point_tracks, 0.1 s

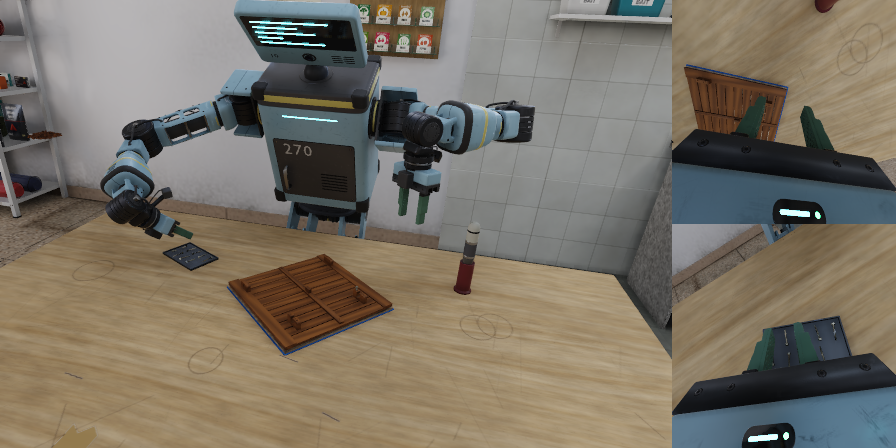R -454 27 1293, 45 34 83, 79 28 -54, 28. L 183 -22 1049, -5 91 40, 58 36 -74, 50. Base. Camera 646, 4 -91 -41
0: (151.5, 217.9, 1.194)
1: (178.7, 229.8, 1.306)
2: (188.3, 234.4, 1.280)
10: (416.4, 166.1, 1.000)
11: (420.6, 218.8, 1.023)
12: (400.4, 209.0, 1.074)
base: (0.000, 0.000, 0.000)

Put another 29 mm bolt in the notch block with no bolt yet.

0: (151.3, 220.6, 1.198)
1: (178.3, 232.2, 1.310)
2: (187.9, 237.0, 1.284)
10: (416.5, 166.2, 1.000)
11: (420.7, 218.9, 1.023)
12: (400.5, 209.1, 1.074)
